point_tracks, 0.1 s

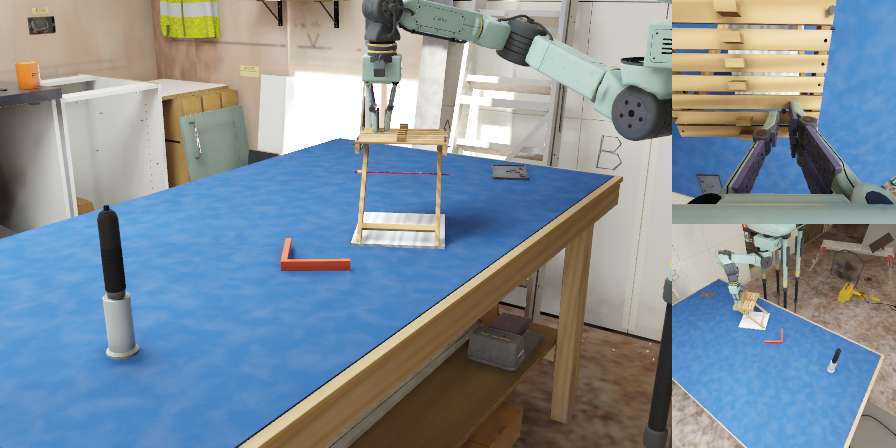R 101 -223 1635, 1 95 32, -99 -3 13, 12. Base. Camera 529, -1 -95 -32
0: (381.1, 66.9, 1.596)
1: (387.8, 122.0, 1.633)
2: (373.3, 121.8, 1.637)
base: (0.000, 0.000, 0.000)

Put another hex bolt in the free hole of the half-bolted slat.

0: (380.7, 68.2, 1.597)
1: (387.7, 123.3, 1.634)
2: (373.3, 123.1, 1.638)
